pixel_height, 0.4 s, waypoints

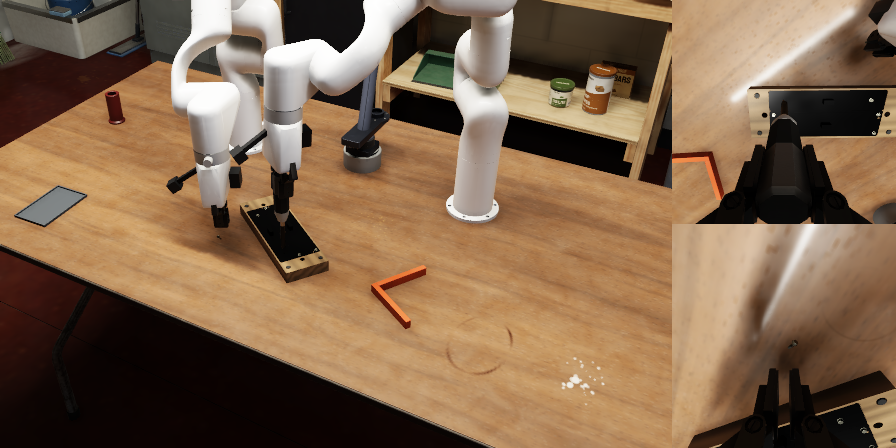R -260 979 1392, 3 100 -2, 4 2 100, 8. L -111 838 1310, -5 100 -2, -43 0 90, 30. Camera 1049, 0 58 81, 100 0 0

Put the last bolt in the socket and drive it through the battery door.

R221221054502558498501 L281181211500500500470
